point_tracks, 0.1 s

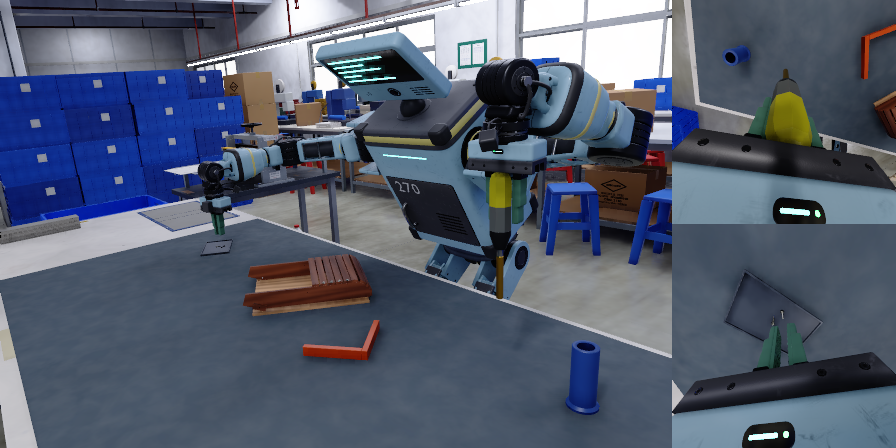R -403 25 1715, 8 96 27, 79 10 -60, 11. L 279 -17 812, 9 96 27, -67 -15 73, 31. Base. Camera 513, -8 -96 -27
0: (213.6, 196.3, 1.683)
1: (215.7, 229.6, 1.724)
2: (221.5, 230.6, 1.706)
10: (505.2, 139.5, 0.779)
11: (490.8, 210.8, 0.831)
12: (519.5, 215.0, 0.793)
base: (0.000, 0.000, 0.000)

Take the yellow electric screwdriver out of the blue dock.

0: (213.6, 196.2, 1.683)
1: (215.7, 229.4, 1.724)
2: (221.5, 230.4, 1.706)
10: (528.5, 140.8, 0.755)
11: (521.4, 215.6, 0.795)
12: (533.3, 217.3, 0.780)
